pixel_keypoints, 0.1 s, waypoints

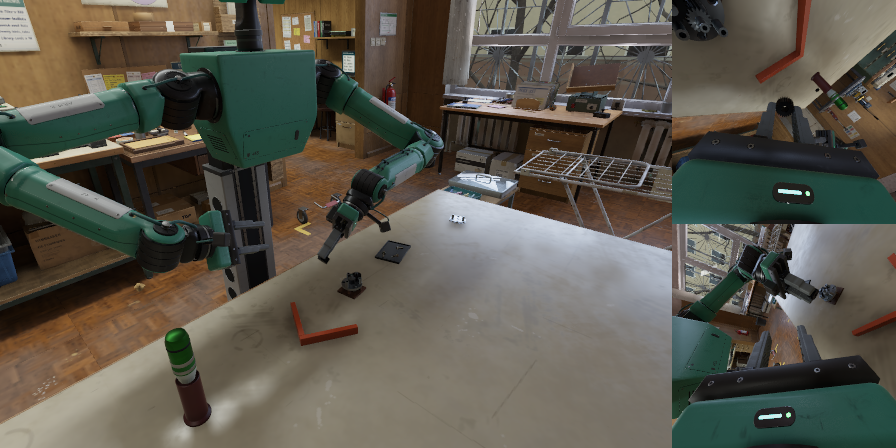R -164 26 804, 68 -6 73, 24 96 -14, 39. L -30 72 894, -54 81 -22, 1 -26 -97, 25. Base. Camera 602, -2 -89 -45

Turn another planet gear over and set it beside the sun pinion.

R349535460404515467402557472 L510480491492548536492547509 B500500500
